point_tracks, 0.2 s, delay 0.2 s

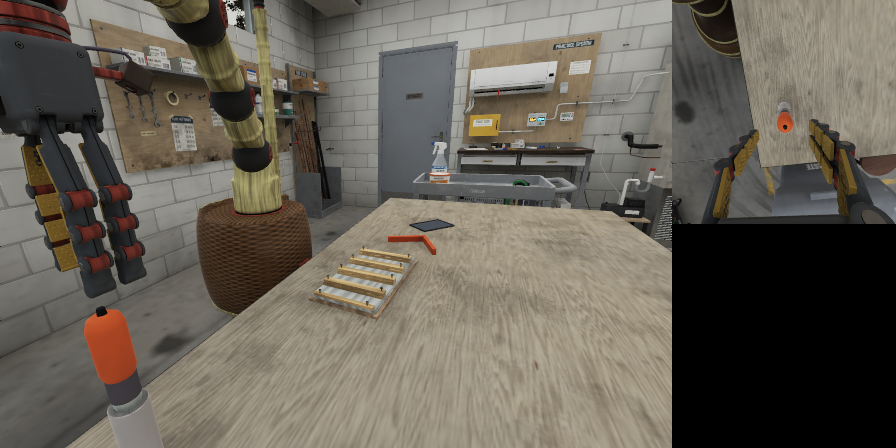R -235 34 286, 4 96 29, 87 11 -47, 80. Base. Camera 1141, -3 -95 -29
0: (46.2, 126.1, 0.251)
1: (63.3, 251.1, 0.310)
2: (115.1, 268.5, 0.262)
base: (0.000, 0.000, 0.000)

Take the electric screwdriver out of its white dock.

0: (44.0, 132.2, 0.249)
1: (61.5, 256.5, 0.308)
2: (112.7, 275.5, 0.261)
